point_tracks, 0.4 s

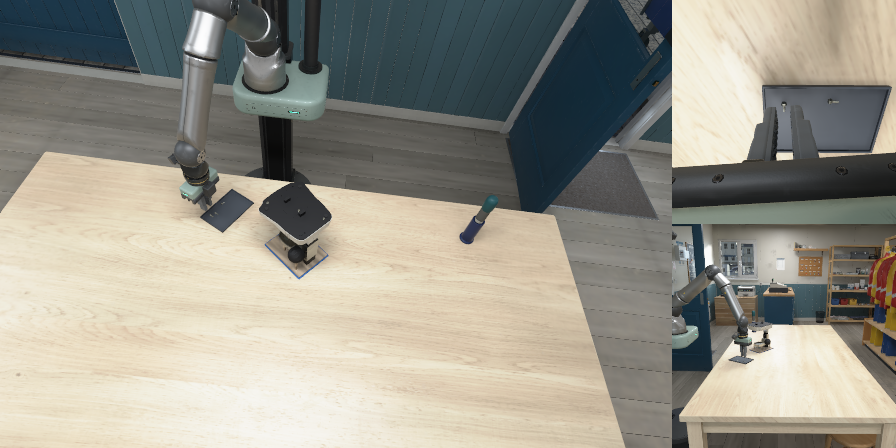R -402 -61 1180, -9 57 82, 47 -70 54, 12. Base. Camera 1788, 9 -57 -82
0: (197.2, 177.4, 1.082)
1: (201.6, 206.7, 1.172)
2: (208.4, 199.7, 1.189)
base: (0.000, 0.000, 0.000)

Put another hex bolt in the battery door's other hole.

0: (197.9, 179.5, 1.092)
1: (202.0, 208.5, 1.181)
2: (208.7, 201.6, 1.198)
